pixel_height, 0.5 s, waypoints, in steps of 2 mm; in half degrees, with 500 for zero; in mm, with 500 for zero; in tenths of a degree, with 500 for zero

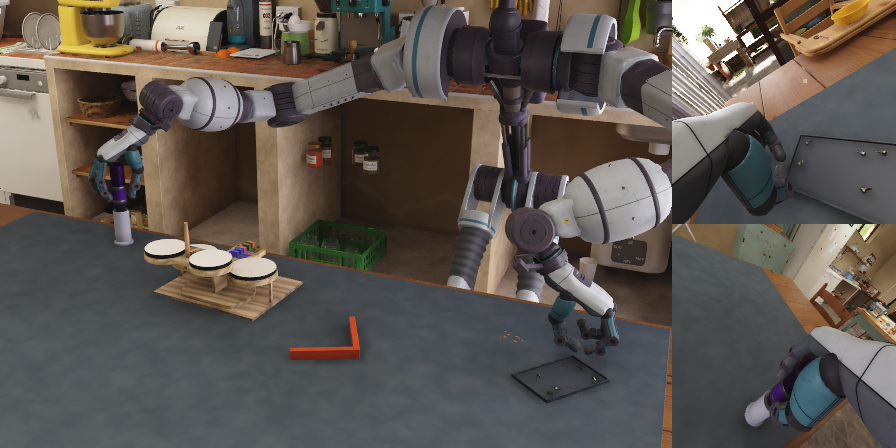R -541 650 1862, -3 100 -2, -94 -3 -34, 36, tips 23 30 153, 34 85 155, 10 87 154. L 465 760 1282, 1 100 -4, -93 3 36, 0, tips 24 -45 133, 27 -72 136, 9 -54 93. Base. Camera 1547, 0 37 93, 100 0 0

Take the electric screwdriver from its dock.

R118191449500499500529t498486500i499515500m499513500 L581351393500500500501i500500500m500500500 B501500500
